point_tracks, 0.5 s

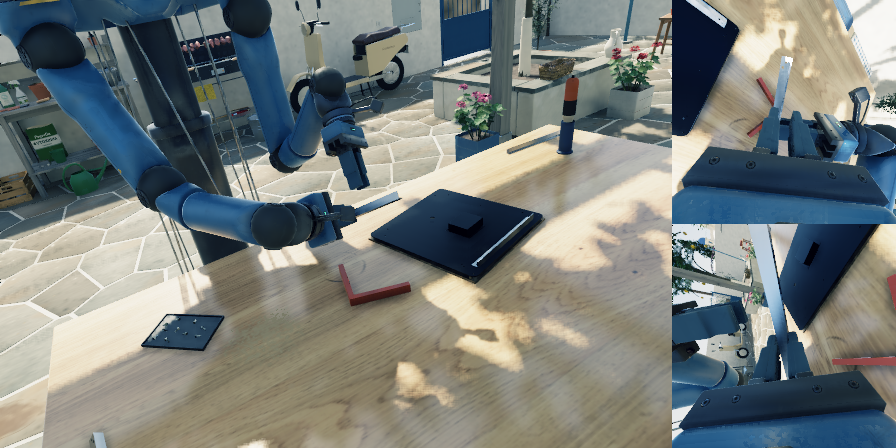R 22 -17 872, 56 -9 82, 32 94 -11, 15. L 46 -85 858, 29 94 -16, -57 4 -82, 18. Base. Camera 1342, -16 -86 -49
0: (310.8, 219.9, 0.773)
1: (343.0, 207.1, 0.874)
2: (348.4, 222.9, 0.870)
10: (340.6, 128.2, 0.876)
11: (352.7, 181.0, 0.842)
12: (362.4, 181.8, 0.873)
base: (0.000, 0.000, 0.000)

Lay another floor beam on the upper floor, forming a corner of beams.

0: (310.9, 220.2, 0.772)
1: (343.3, 208.0, 0.873)
2: (348.3, 222.5, 0.869)
10: (340.5, 128.4, 0.879)
11: (351.9, 181.0, 0.843)
12: (363.1, 181.7, 0.879)
